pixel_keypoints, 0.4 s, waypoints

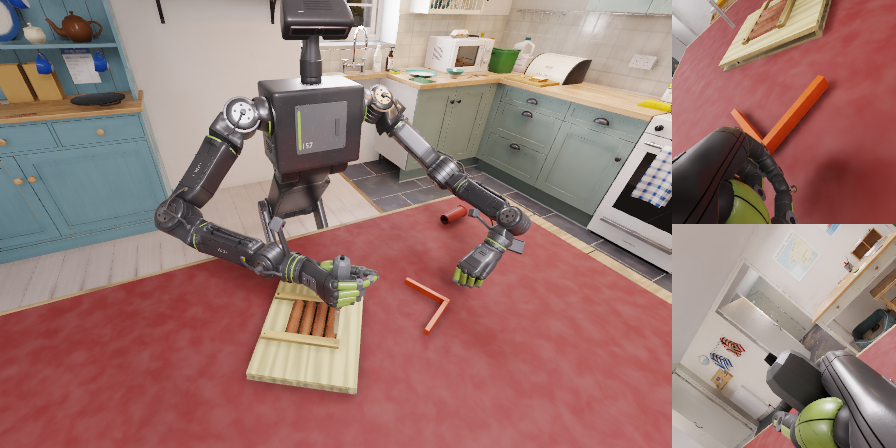R 68 96 618, 98 -12 15, 19 51 -84, 0, tips 15 51 122, 16 61 124, 6 43 78, -10 38 74, -22 36 71. L 365 173 903, -3 81 58, 84 -29 46, 0, tips 18 -42 106, 19 -53 107, 6 -45 63, -10 -43 56, -22 -41 51. Base. Camera 681, 3 -81 -58

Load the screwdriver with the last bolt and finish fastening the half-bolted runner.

R477580513534558514538570506t502513494i502489496m500500495r500502492l501503489 L638537493628583494624587494t501494496i501506497m500501501r500500500l501501501 B500500500
